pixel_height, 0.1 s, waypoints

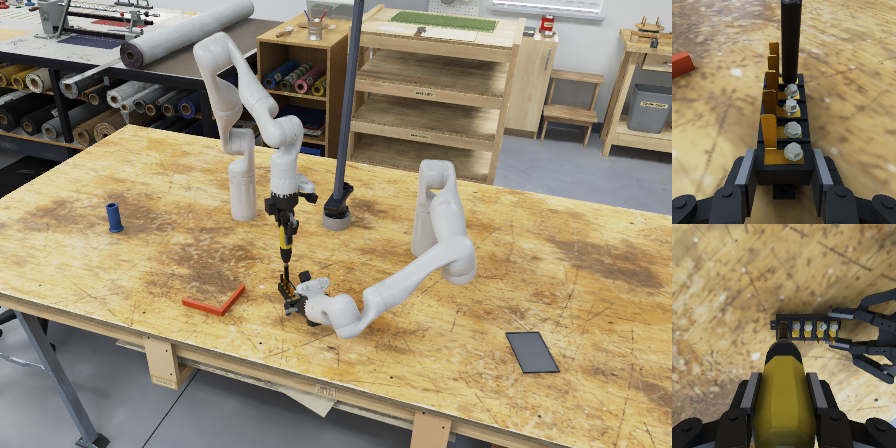R -114 878 1362, 1 100 0, 47 0 -88, 31. L -76 1053 1280, -40 50 77, 88 0 47, 36. Camera 1078, 2 53 85, 100 -3 0

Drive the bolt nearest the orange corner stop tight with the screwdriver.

R285229212500500501470 L297301025500500500490
